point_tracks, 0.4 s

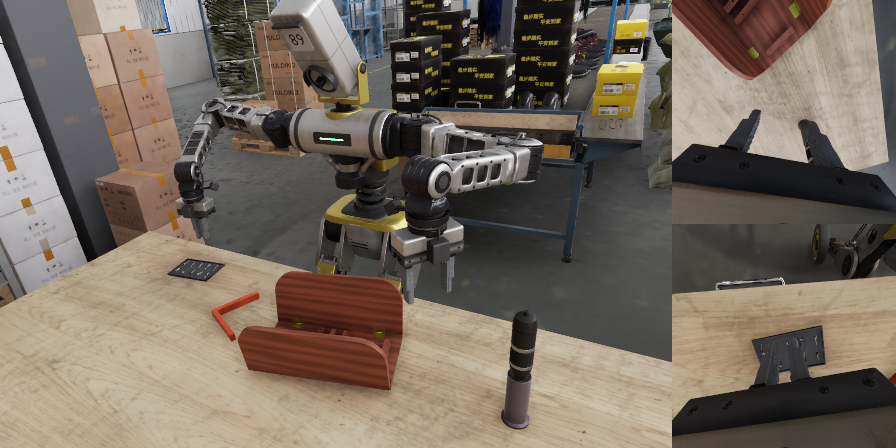R -421 33 1430, 10 90 43, 92 9 -38, 14. L 160 115 792, 9 90 43, 93 -23 28, 63. Base. Camera 1462, -10 -90 -43
0: (192.7, 198.5, 1.378)
1: (197.2, 233.0, 1.437)
2: (205.8, 234.0, 1.424)
10: (426.0, 227.4, 0.741)
11: (447.1, 282.4, 0.804)
12: (405.4, 295.4, 0.780)
base: (0.000, 0.000, 0.000)

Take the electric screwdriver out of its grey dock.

0: (192.6, 198.6, 1.378)
1: (197.2, 233.0, 1.437)
2: (205.8, 234.1, 1.424)
10: (486.8, 223.8, 0.691)
11: (501.2, 280.7, 0.760)
12: (464.6, 298.8, 0.725)
